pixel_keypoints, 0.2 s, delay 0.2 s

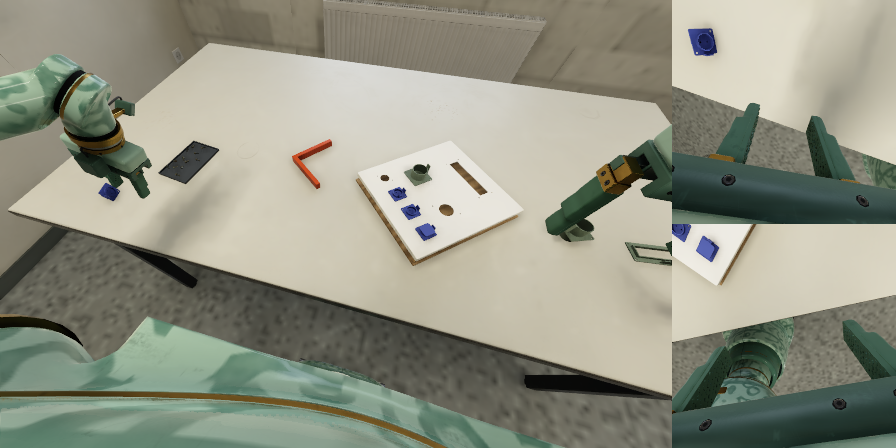R 302 11 258, 0 53 85, 97 22 -14, 110. L -435 -80 514, -30 51 81, 92 39 9, 48. Base. Head 15 58. Camera 512, 0 -53 -85

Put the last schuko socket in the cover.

R907377500715495500851535501 L256368566278447524270412565 B500500500
